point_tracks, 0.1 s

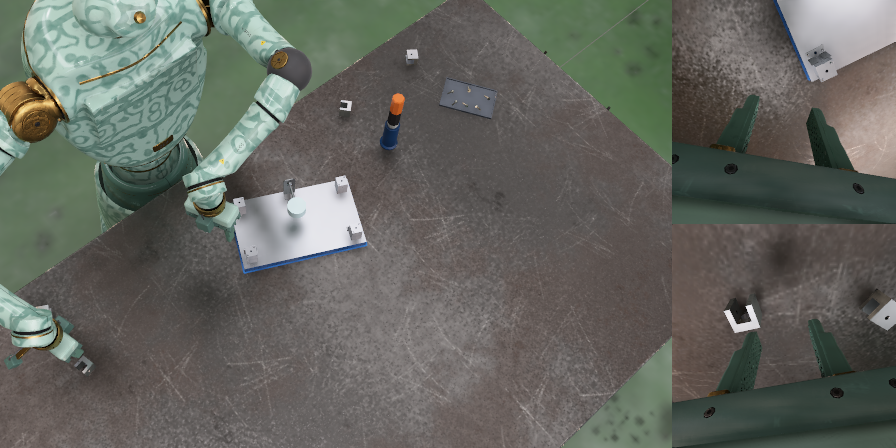R -598 271 1743, 2 32 95, -82 -54 20, 49. L -268 16 1781, 0 47 88, 91 37 -20, 50. Base. Camera 1795, 6 -42 -90
0: (47.4, 334.6, 1.630)
1: (78.6, 353.1, 1.737)
2: (55.6, 335.5, 1.750)
10: (209.9, 204.1, 1.675)
11: (230.9, 235.8, 1.774)
12: (204.1, 224.5, 1.787)
base: (0.000, 0.000, 0.000)

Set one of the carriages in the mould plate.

0: (46.9, 335.2, 1.631)
1: (78.5, 354.4, 1.737)
2: (54.6, 336.1, 1.751)
10: (191.1, 194.5, 1.642)
11: (211.3, 232.7, 1.732)
12: (191.4, 214.0, 1.759)
